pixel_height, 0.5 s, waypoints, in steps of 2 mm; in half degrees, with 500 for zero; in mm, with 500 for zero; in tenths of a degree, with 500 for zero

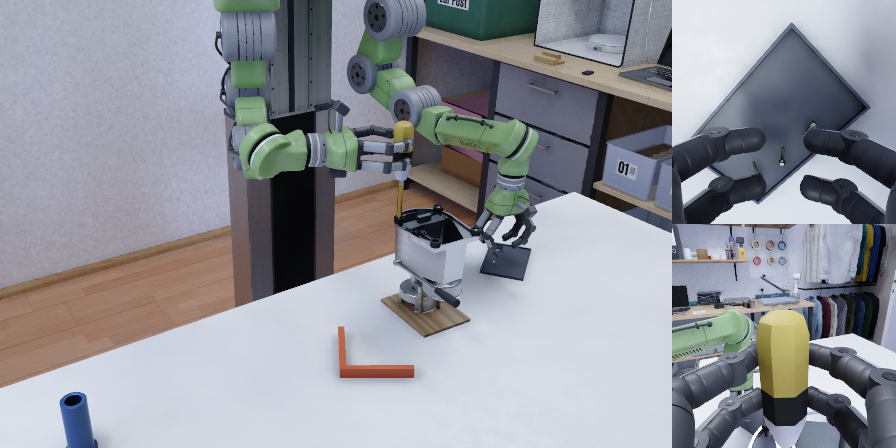R 128 490 1286, 97 6 25, 25 0 -97, 26, tips 18 -21 146, 18 21 145, -18 21 146, -18 -21 145. L 388 798 1483, 0 100 1, -93 0 -38, 24, tips 18 20 131, 18 -20 131, -18 -20 131, -18 19 131. Base. Camera 1597, 1 45 89, 100 -1 0

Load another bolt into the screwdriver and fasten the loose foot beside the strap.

R400149552501500501485t500532483i499455473m499454471r499545471 L501245399500500500499t500500501i500500500m500500500r500500500 B500500500
